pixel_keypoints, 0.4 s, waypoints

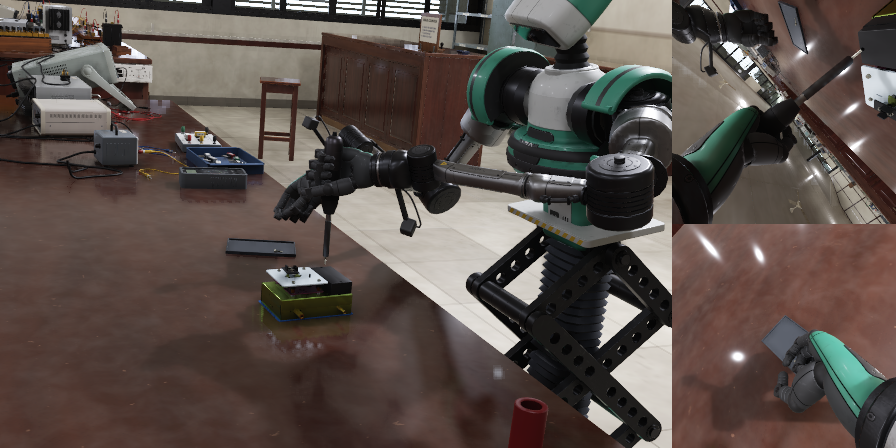R -111 -9 1768, -43 77 -48, -55 19 81, 2, tips 17 35 106, 18 60 108, 6 43 74, -10 40 66, -21 39 60. L -66 -72 1485, -96 10 -26, 27 12 -95, 0, tips 35 -64 103, 20 -39 66, 5 -38 66, -9 -34 62, -22 -32 59. Base. Camera 540, 8 -96 -26

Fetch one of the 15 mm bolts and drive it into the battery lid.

R474429490449500505445501510t500500500i500499500m500500499r500500500l500501499 L526427500463438500460437500t500499499i500494491m499492493r498492493l500491488 B500500500
